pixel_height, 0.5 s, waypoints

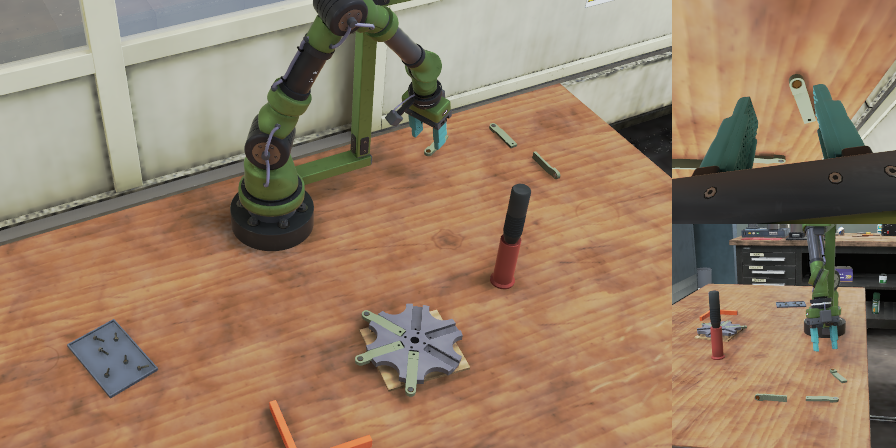R 232 1211 1603, 15 96 23, -76 -3 65, 50. Camera 1290, 2 68 74, 100 -3 0

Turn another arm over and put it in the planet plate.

R432129062501485494500
